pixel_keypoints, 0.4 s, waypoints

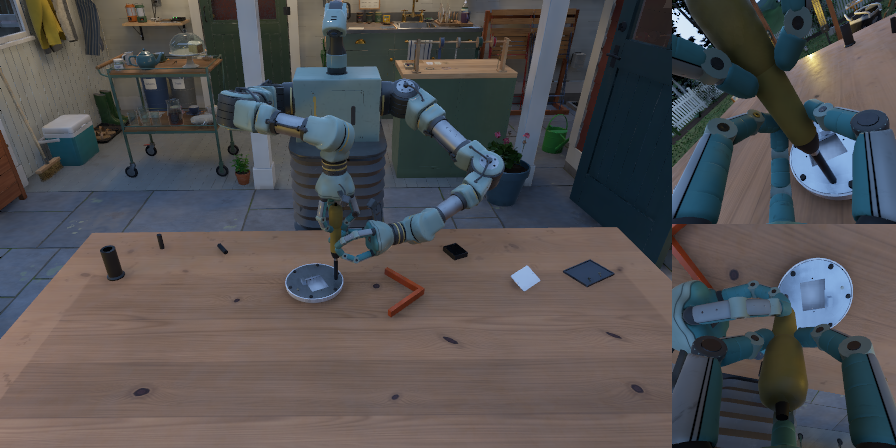R -1 2 1165, 2 85 52, -97 -12 23, 22, tips 0 -19 145, 18 9 144, -16 9 145. L 4 56 1184, -94 19 -29, -34 -48 81, 17, tips 0 29 146, 6 -9 142, -6 -9 142. Base. Camera 1545, -1 -86 -51

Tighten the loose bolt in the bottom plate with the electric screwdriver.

R497437501503502502493499500t503528482i466479473m525483483 L543518500499528495502535506t500471487i482520481m518520482 B500500500
